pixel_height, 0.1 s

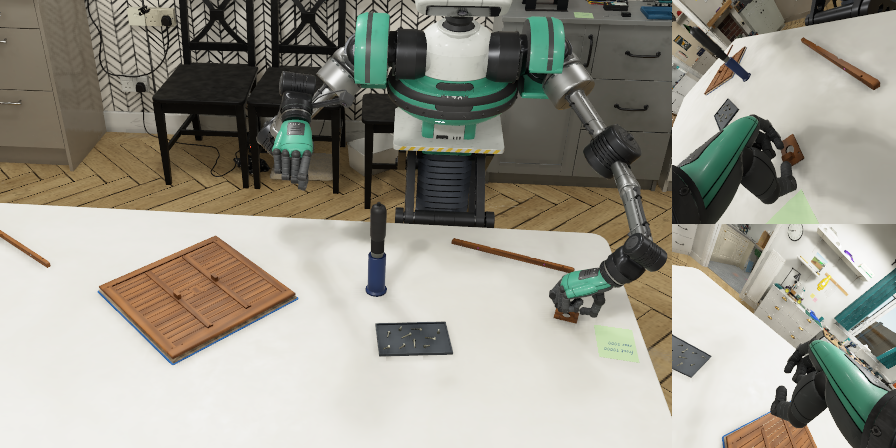R -68 745 1310, -1 96 -28, -1 -28 -96, 11, tips 18 28 106, 17 66 108, 6 43 74, -10 41 66, -21 39 59. L 497 1012 1250, 0 100 0, 92 0 -39, 10, tips 17 -29 106, 17 -65 108, 7 -44 74, -10 -40 66, -21 -39 59. Base. Camera 1027, 0 53 85, 100 0 0

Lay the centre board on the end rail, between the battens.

R302189282500500500501t500499500i501499500m500500500r500500500l500500499 L572317006500500500501t500500500i500500500m500500500r500500500l500500500
